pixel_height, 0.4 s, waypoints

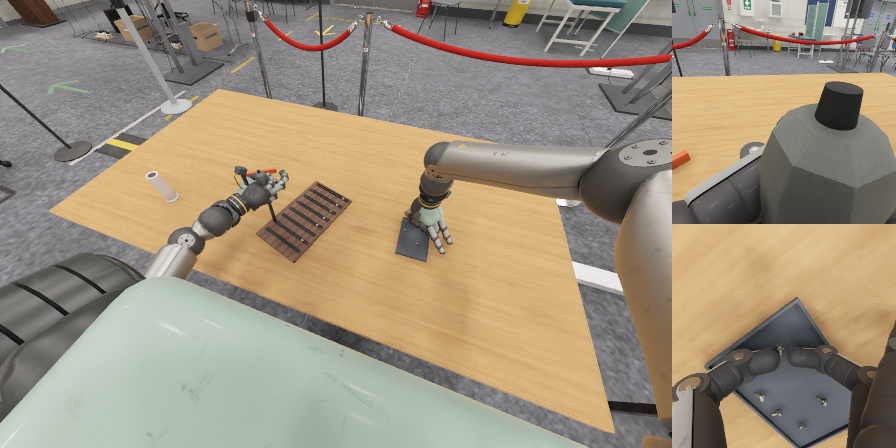R 281 633 423, 13 99 4, 64 -5 -77, 5, tips 0 -13 128, 23 96 135, 0 10 130, -23 101 130. L -165 471 519, 60 3 80, 80 1 -60, 0, tips 0 3 139, 23 33 49, 0 17 75, -23 33 49. Base. Head 20 55. Camera 637, 0 82 57, 100 0 0

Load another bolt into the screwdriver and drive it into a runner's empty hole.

R419228004500500500501t500500500i500504496m500500500r500502499 L281175152501500498500t500494498i496455471m504472446r504453470 B500500500
